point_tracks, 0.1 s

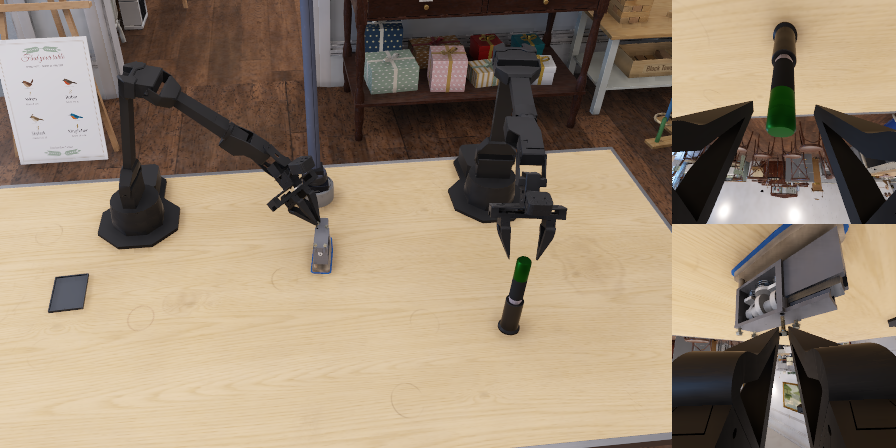R -48 -9 1641, 62 78 4, 60 -51 62, 8. L 387 62 1400, -2 98 19, 100 3 -5, 56. Camera 1152, 0 -76 -64
0: (284.3, 180.2, 1.636)
1: (311.6, 222.1, 1.632)
2: (318.8, 216.2, 1.649)
10: (527.1, 195.6, 1.377)
11: (541.2, 253.8, 1.398)
12: (504.0, 252.5, 1.402)

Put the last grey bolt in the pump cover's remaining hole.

0: (284.5, 180.8, 1.636)
1: (312.5, 222.2, 1.634)
2: (318.4, 217.3, 1.648)
10: (527.0, 195.7, 1.377)
11: (541.1, 253.9, 1.398)
12: (503.9, 252.5, 1.402)
